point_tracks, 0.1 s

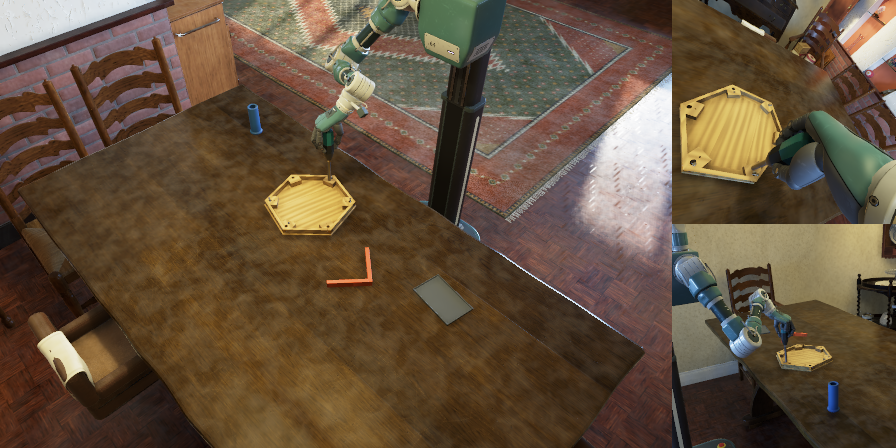R -24 -250 1724, 1 72 69, -97 16 -16, 25, tips 13 26 124, 24 64 125, 7 68 125, -10 44 56, -22 42 51. Base. Camera 2011, -2 -69 -72
0: (327.0, 114.1, 1.641)
1: (334.4, 145.1, 1.728)
2: (320.8, 147.0, 1.721)
3: (0.013, 0.026, 0.124)
4: (0.024, 0.064, 0.125)
5: (0.007, 0.068, 0.125)
6: (-0.010, 0.044, 0.056)
7: (-0.022, 0.042, 0.051)
base: (0.000, 0.000, 0.000)

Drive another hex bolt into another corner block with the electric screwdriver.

0: (327.1, 115.3, 1.646)
1: (332.3, 146.2, 1.732)
2: (323.2, 147.5, 1.727)
3: (0.019, 0.055, 0.114)
4: (0.022, 0.052, 0.121)
5: (0.006, 0.051, 0.118)
6: (-0.010, 0.043, 0.056)
